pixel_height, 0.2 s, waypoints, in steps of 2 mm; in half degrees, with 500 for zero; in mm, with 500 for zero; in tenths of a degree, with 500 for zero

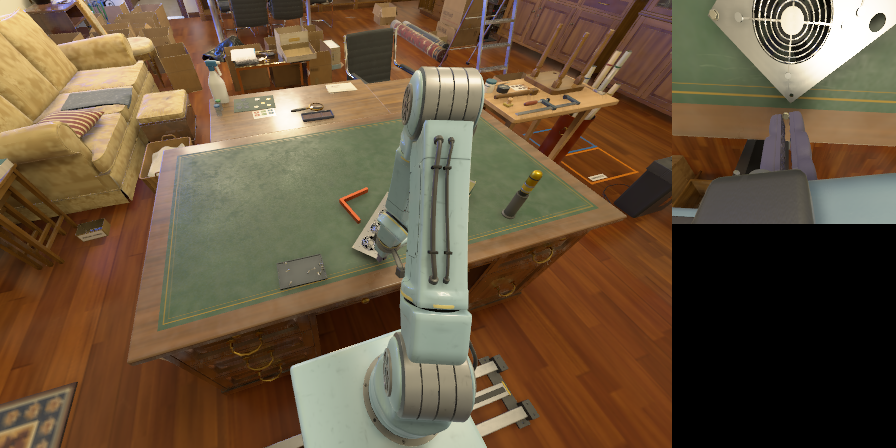R 140 709 464, -7 99 11, 85 0 53, 6. Base. Camera 1523, 0 76 65, 100 0 0

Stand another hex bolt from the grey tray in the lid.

R382256407503502501494 B500500500
